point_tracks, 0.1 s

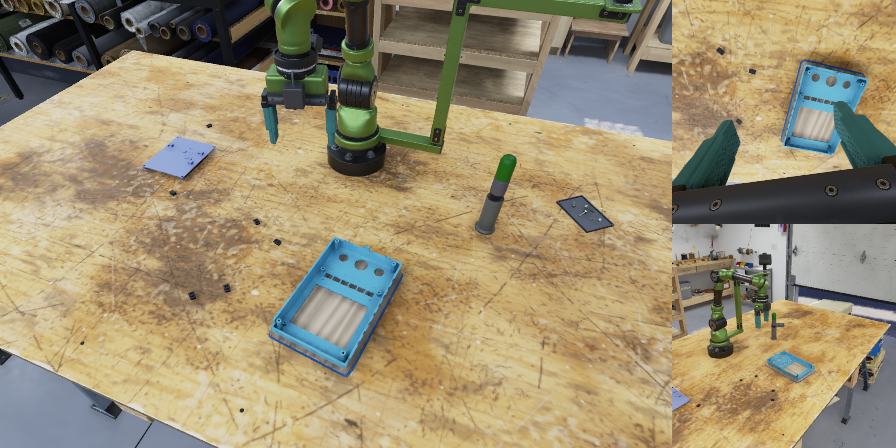R -60 -160 733, 2 70 72, 100 6 -8, 94. Camera 1481, -2 -70 -72
0: (295.9, 70.4, 0.647)
1: (270.7, 133.2, 0.738)
2: (332.9, 135.7, 0.729)

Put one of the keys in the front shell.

0: (290.8, 93.3, 0.677)
1: (266.4, 153.9, 0.761)
2: (327.0, 150.5, 0.765)
